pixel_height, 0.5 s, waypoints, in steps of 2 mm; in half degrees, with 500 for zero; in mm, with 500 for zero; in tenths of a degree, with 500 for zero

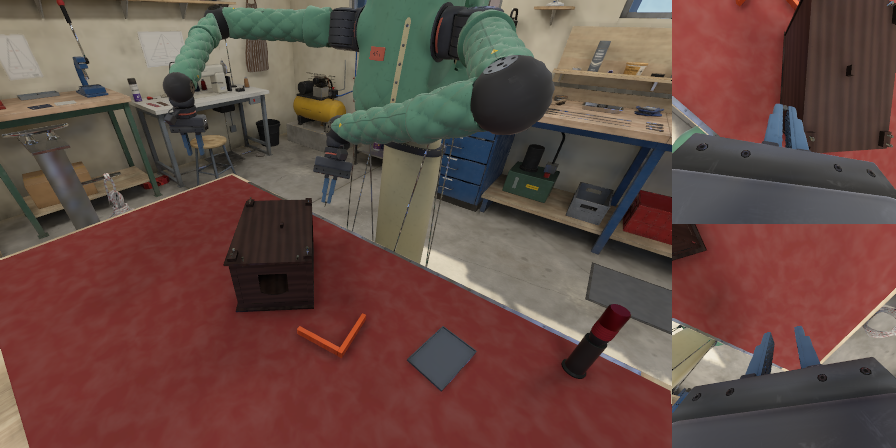R -490 393 1027, 0 100 0, -100 0 -8, 30. L -25 459 812, -19 87 -45, -98 -17 8, 6. Base. Camera 1434, 1 56 83, 100 -1 0

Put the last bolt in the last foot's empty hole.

R195150521500500500500 L308185493477512483494 B500500500
